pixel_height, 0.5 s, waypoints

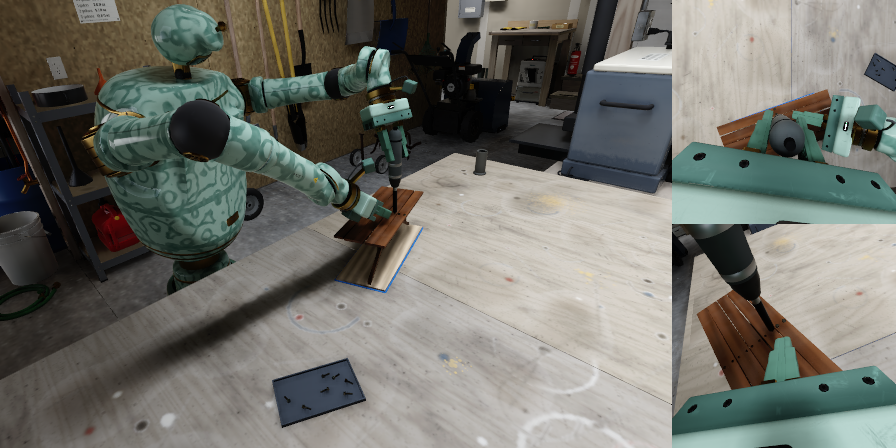R 92 452 861, 69 59 43, 53 -1 -85, 0. L 124 317 897, 22 91 -35, -85 0 -53, 31. Base. Camera 601, -3 48 87, 100 6 0

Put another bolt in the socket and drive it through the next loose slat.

R384212148500500500501 L396156279501500501469
